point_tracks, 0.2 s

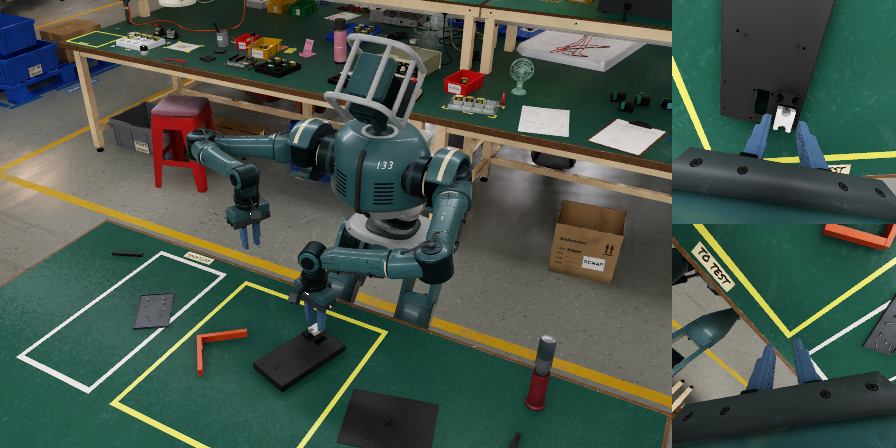R -237 51 1859, 1 85 53, -81 32 -49, 24. L -53 257 1749, 1 85 53, -68 -38 62, 34. Base. Camera 1202, -1 -85 -53
0: (246.5, 204.3, 1.795)
1: (256.9, 238.7, 1.870)
2: (243.0, 244.1, 1.848)
10: (313.3, 284.3, 1.686)
11: (307.9, 316.1, 1.766)
12: (321.6, 325.8, 1.733)
base: (0.000, 0.000, 0.000)

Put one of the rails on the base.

10: (313.1, 279.9, 1.678)
11: (307.8, 311.9, 1.759)
12: (321.5, 321.6, 1.725)
